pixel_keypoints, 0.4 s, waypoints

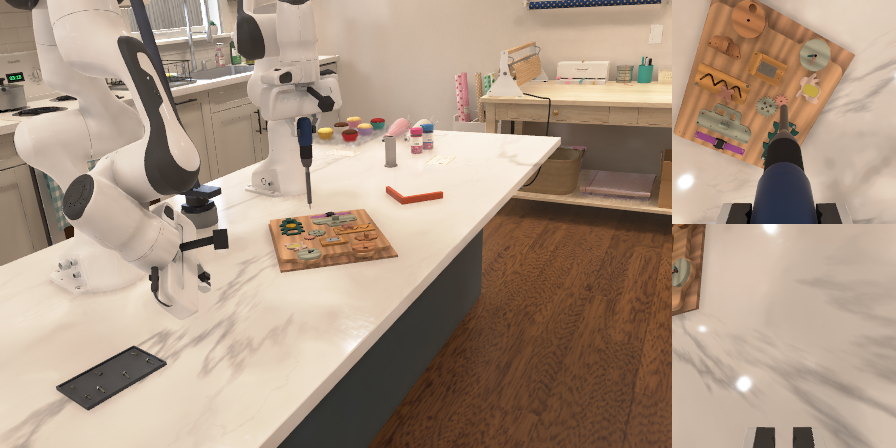R -238 102 1072, 50 51 70, 18 73 -66, 10. L -73 -218 1374, 6 94 34, -80 25 -55, 35. Camera 567, -6 -94 -35

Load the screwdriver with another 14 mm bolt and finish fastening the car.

R288555455330617449321642439 L466288565463365565476359562
